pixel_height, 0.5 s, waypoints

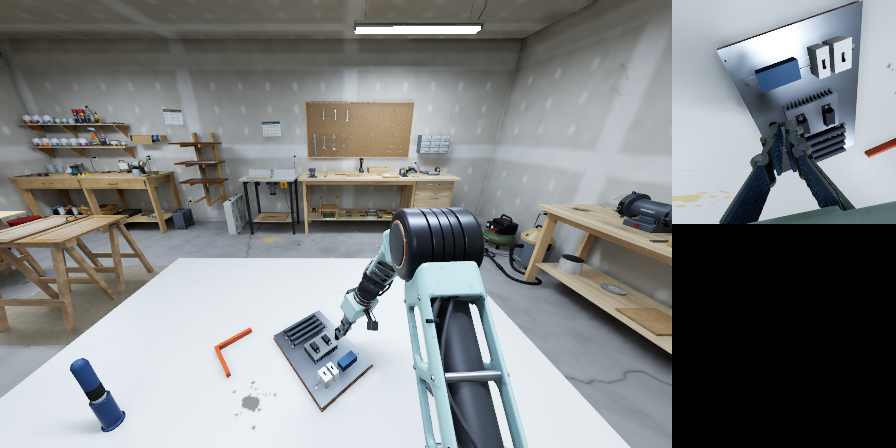R 22 623 572, -33 93 18, -78 -15 -61, 6. Base. Camera 721, 0 37 93, 100 0 0

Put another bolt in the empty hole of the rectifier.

R323323096479495465499 B500500500
